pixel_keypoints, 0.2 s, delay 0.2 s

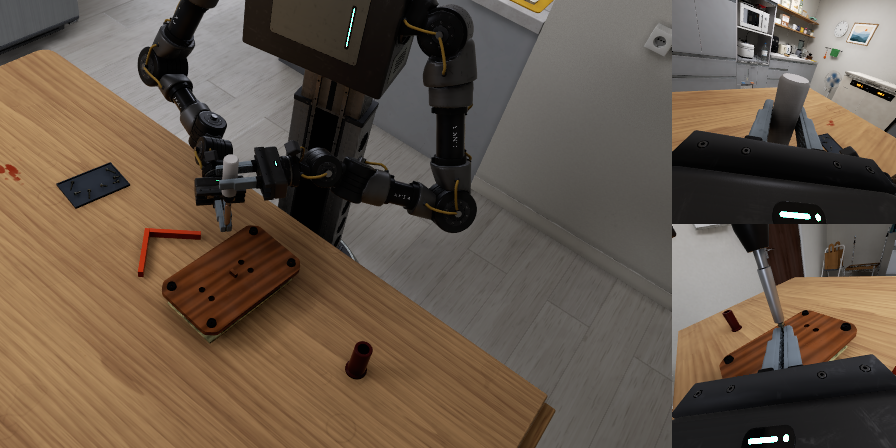R -244 2 1451, 22 82 -52, -96 8 -29, 3. L -227 -94 1326, -95 12 -28, -28 -74 61, 30. Base. Camera 1250, 17 -66 -73

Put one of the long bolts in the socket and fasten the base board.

R385434500394498498386498499 L445420500386423493389434507 B500500500
